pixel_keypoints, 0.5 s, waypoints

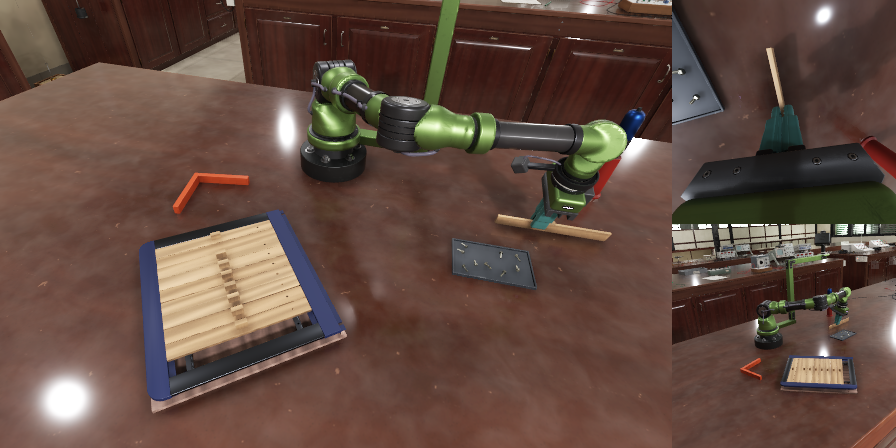R 421 -7 745, 4 56 82, 24 -81 54, 4. Camera 508, 2 -75 -66

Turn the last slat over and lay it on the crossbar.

R719497472692504511694491493
